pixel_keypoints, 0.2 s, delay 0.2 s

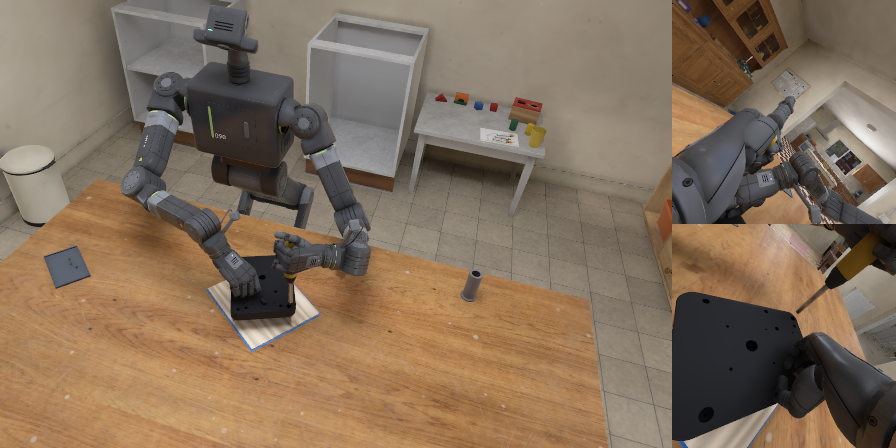R -251 184 1380, -5 77 64, 86 36 -36, 4, tips 18 33 106, 18 61 108, 6 44 74, -10 40 66, -21 39 59. L -160 33 1222, -87 -43 24, 43 -41 81, 0, tips 69 -93 79, 22 -35 68, 5 -29 61, -11 -25 56, -29 -43 71. Base. Camera 1126, 7 -76 -65

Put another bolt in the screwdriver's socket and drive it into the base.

R405553501403596502412603500t500500500i500501502m500500500r500500499l500500500 L475551499436515502430522497t495497500i500499495m500497497r500497495l500501499 B500500500
